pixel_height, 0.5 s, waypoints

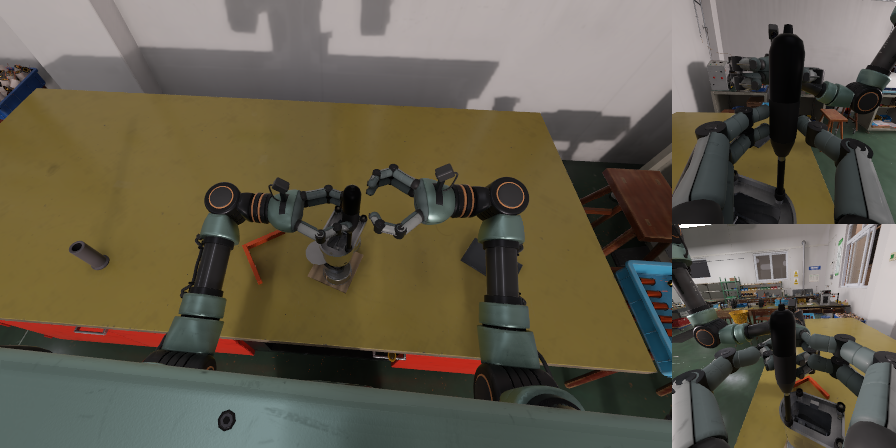R 57 425 320, -100 -1 -1, -1 0 100, 48, tips 0 -33 130, 12 32 131, -12 32 131. L 19 472 320, 99 -2 -13, -13 1 -99, 26, tips 0 21 144, 12 -22 146, -12 -22 146. Base. Camera 799, 0 84 54, 100 0 0

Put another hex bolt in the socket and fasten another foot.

R367200373500500500499t500500500i500500500m500500500 L345217323500500500485t500478490i500517494m500518494 B500500500
